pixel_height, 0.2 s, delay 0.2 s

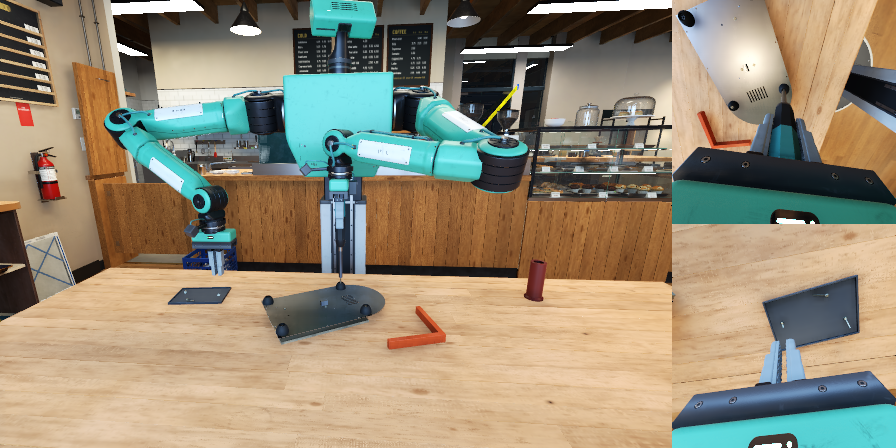R -344 354 872, 0 100 0, -100 0 7, 7. L 10 210 854, 0 100 0, 9 0 100, 28. Base. Camera 431, 0 24 97, 100 1 0

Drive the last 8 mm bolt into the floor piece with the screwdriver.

R217270077500500500501 L339221221500500500472 B500500500
